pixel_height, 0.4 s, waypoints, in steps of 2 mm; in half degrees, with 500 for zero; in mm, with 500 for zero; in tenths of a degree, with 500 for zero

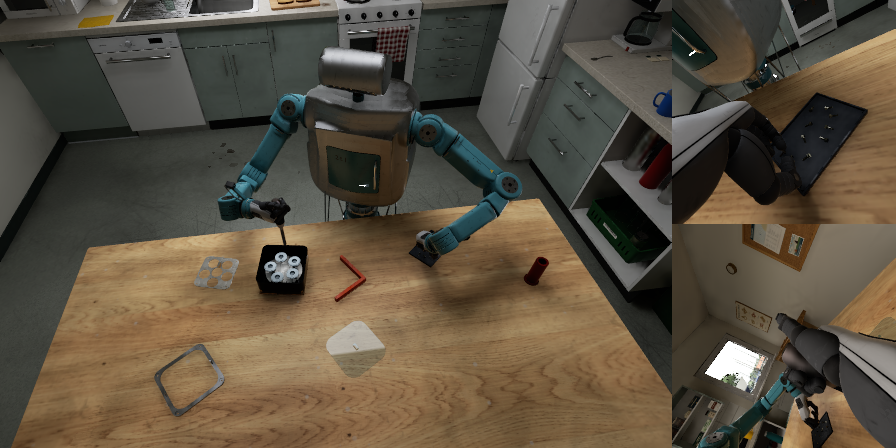R -148 806 828, 88 -31 36, 41 10 -91, 0, tips 67 95 79, 21 31 70, 5 32 62. L 299 1105 842, 19 98 3, 49 -7 -87, 4, tips 18 -33 106, 18 -61 108, 7 -43 74. Base. Camera 1902, -2 75 67, 100 3 0

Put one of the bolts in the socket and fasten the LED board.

R292197548500500500500t498501501i500501495m500503496 L428257379500503499501t500500500i500500500m500500501
